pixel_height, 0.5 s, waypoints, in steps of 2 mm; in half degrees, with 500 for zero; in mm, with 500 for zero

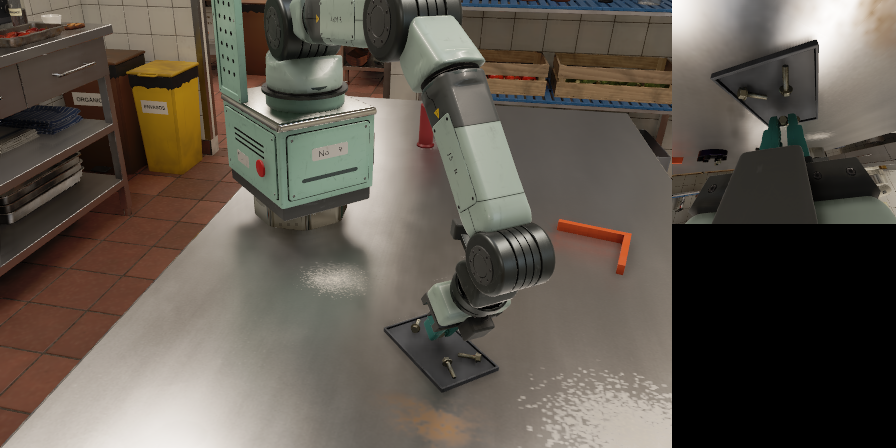R 147 521 688, -20 82 54, -94 0 -35, 13. Camera 1318, 0 46 89, 100 0 0

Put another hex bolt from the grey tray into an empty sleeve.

R455289415485507495487
